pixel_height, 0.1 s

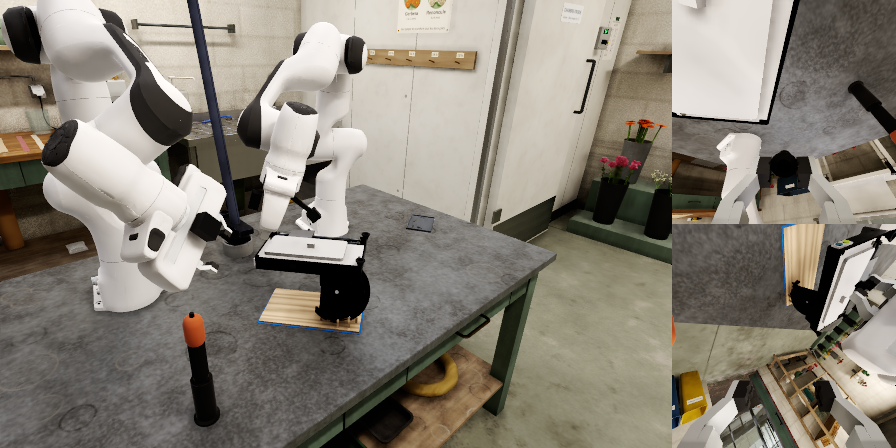R -202 327 620, 53 75 40, 18 -56 81, 56. L -151 383 818, -30 95 -12, 10 -9 -99, 22. Camera 649, 1 41 91, 100 -2 0

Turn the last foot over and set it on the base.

R207260312482493519500 L257235248509500479492
